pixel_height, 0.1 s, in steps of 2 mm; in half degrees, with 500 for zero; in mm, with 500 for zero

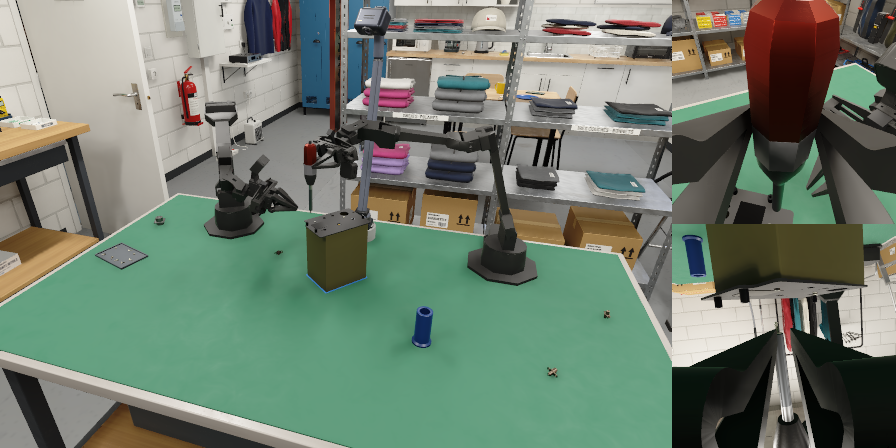R -118 520 1132, 94 28 -19, 21 -4 98, 8. L -65 393 1120, -70 29 -65, -68 0 73, 33. Camera 1507, 0 45 89, 100 0 0

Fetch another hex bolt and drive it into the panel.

R292206493499499502500 L311165556501500500495
